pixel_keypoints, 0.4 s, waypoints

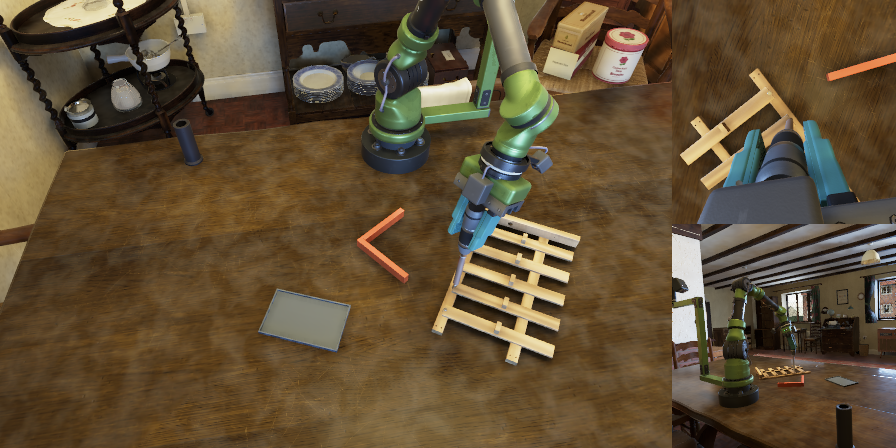R 213 16 748, -21 78 59, -59 -58 56, 34. Camera 1508, -4 -67 -74

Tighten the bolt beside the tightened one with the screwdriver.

R660420503634518516624508490
